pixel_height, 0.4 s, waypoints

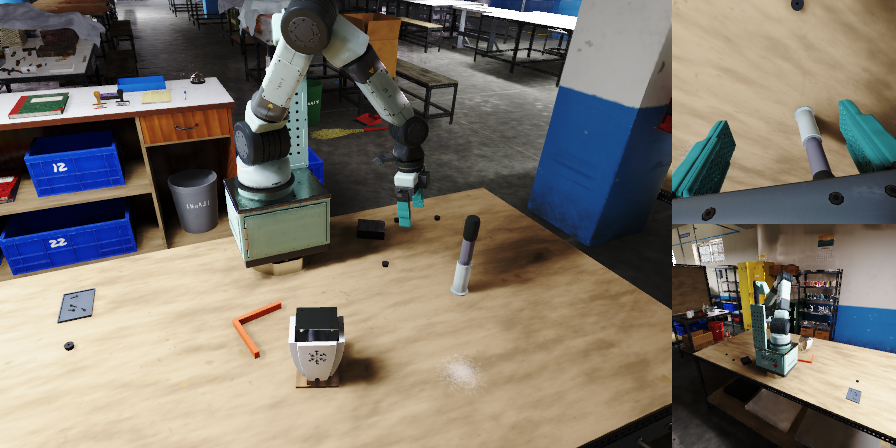R 202 566 1004, 13 99 -2, 45 -5 89, 94. Camera 797, 1 52 86, 100 -1 0

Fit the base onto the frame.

R393202181497482497500
